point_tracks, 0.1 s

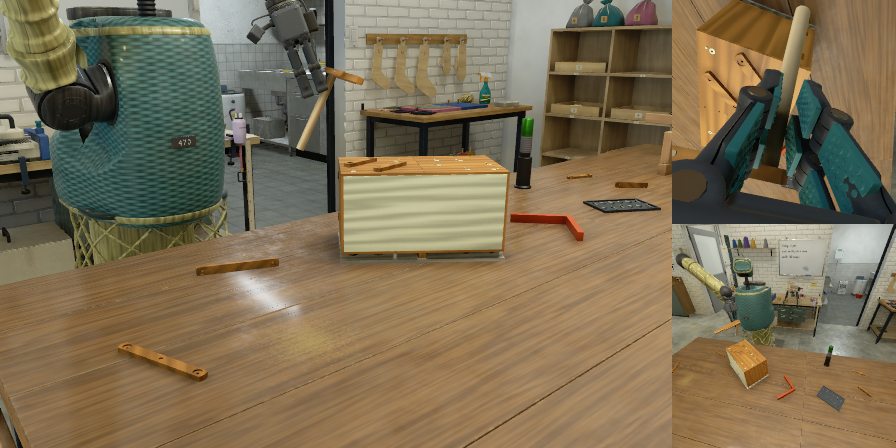R -45 -269 1145, 35 91 22, -4 -22 97, 15. Base. Camera 387, -1 -96 -29
0: (289.4, 23.7, 1.118)
1: (311.8, 84.6, 1.128)
2: (311.7, 84.7, 1.162)
base: (0.000, 0.000, 0.000)

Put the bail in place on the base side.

0: (306.8, 21.8, 1.144)
1: (334.8, 78.5, 1.159)
2: (335.0, 78.5, 1.178)
